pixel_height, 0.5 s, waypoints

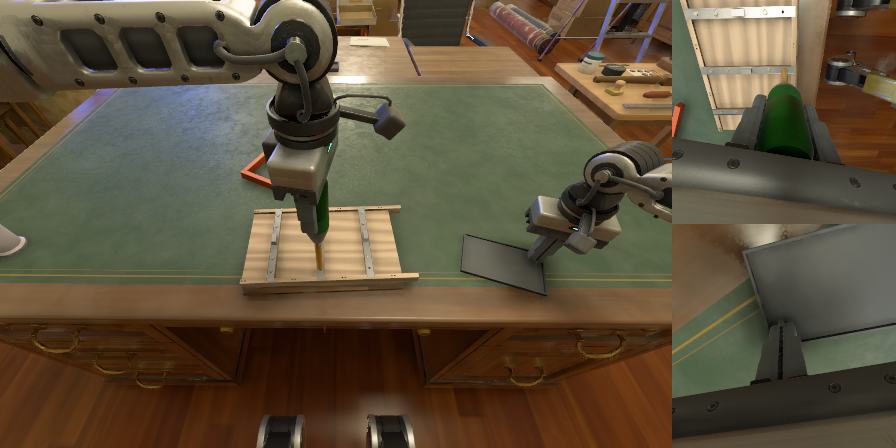R 387 448 299, 0 100 0, -94 1 34, 2. L -30 280 256, 0 100 0, -20 0 -98, 37. Base. Head 0 50. Camera 466, 0 77 64, 100 0 0

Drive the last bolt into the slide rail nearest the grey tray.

R543247042499500500499 L313212185500500500463 B500500500 E500500
